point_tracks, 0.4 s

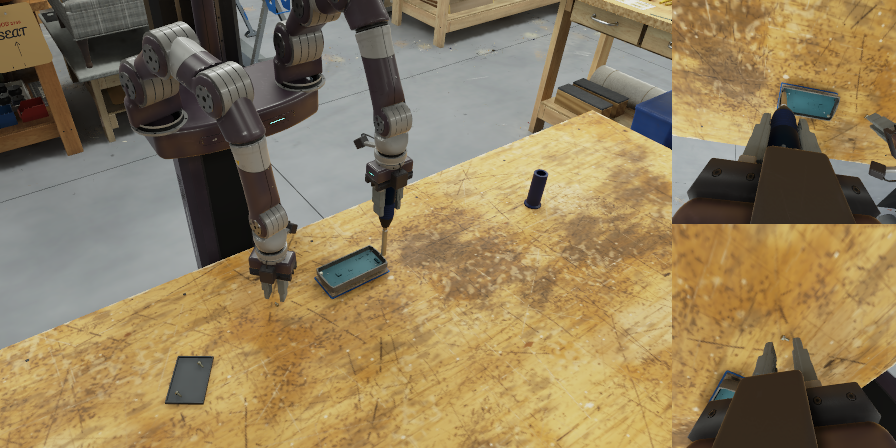R -139 159 1299, 0 76 65, -97 -15 18, 26. L 117 -42 1284, 1 76 65, -84 35 -41, 37. Base. Camera 1767, 0 -76 -65
0: (271.1, 254.5, 1.221)
1: (284.3, 293.5, 1.295)
2: (265.5, 290.1, 1.303)
10: (388.9, 161.1, 1.206)
11: (375.9, 209.1, 1.272)
12: (396.0, 200.6, 1.295)
base: (0.000, 0.000, 0.000)

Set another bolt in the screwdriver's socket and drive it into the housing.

0: (269.6, 253.0, 1.229)
1: (283.2, 289.8, 1.308)
2: (263.5, 290.6, 1.306)
10: (388.8, 160.6, 1.205)
11: (377.6, 207.9, 1.273)
12: (394.3, 200.9, 1.292)
